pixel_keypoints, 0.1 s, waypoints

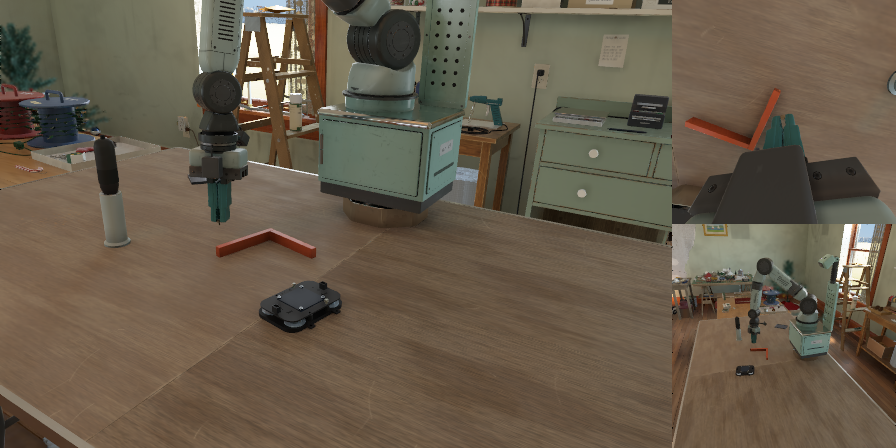R -217 -18 963, -4 95 29, -99 -7 10, 6. Camera 414, 3 -93 -37

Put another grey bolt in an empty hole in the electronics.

R390396474396496466385495463
